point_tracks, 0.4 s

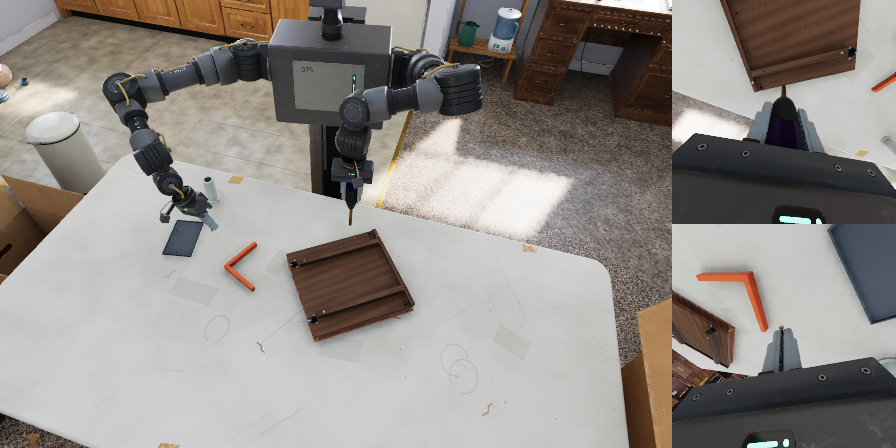R -392 5 1391, 45 62 64, -76 -12 64, 2. L 45 -82 1258, -1 64 76, -99 -9 7, 33. Base. Camera 1166, 1 -65 -76
0: (187.0, 199.7, 1.314)
1: (214.0, 224.9, 1.384)
2: (210.0, 224.1, 1.398)
10: (352.0, 163.2, 1.166)
11: (341.3, 193.6, 1.260)
12: (359.8, 195.2, 1.256)
base: (0.000, 0.000, 0.000)

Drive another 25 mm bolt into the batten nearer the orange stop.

0: (209.2, 205.9, 1.320)
1: (243.7, 224.3, 1.371)
2: (239.1, 228.5, 1.382)
10: (318.5, 161.4, 1.135)
11: (315.8, 193.3, 1.227)
12: (323.0, 193.9, 1.225)
